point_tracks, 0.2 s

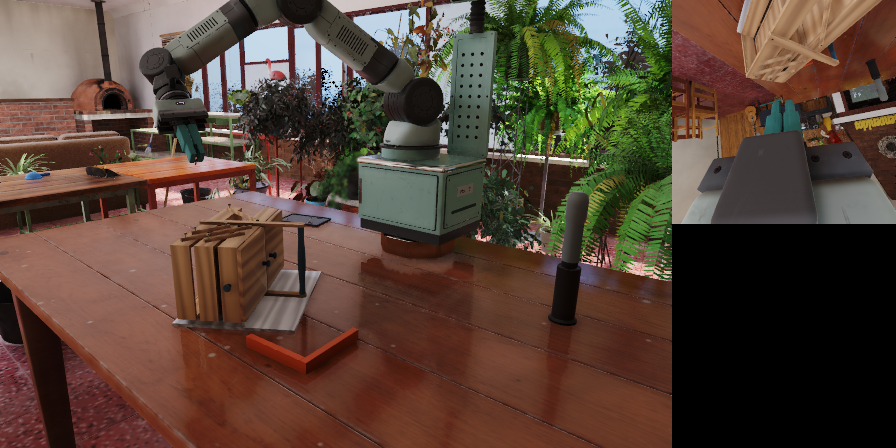R -273 -137 930, 42 83 -37, 83 -19 52, 6. Camera 1165, -1 -96 -27
0: (176.2, 106.6, 0.974)
1: (187.9, 153.2, 0.923)
2: (201.2, 151.7, 0.937)

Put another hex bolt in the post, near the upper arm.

0: (176.2, 108.3, 0.978)
1: (189.4, 153.2, 0.925)
2: (199.6, 152.1, 0.935)
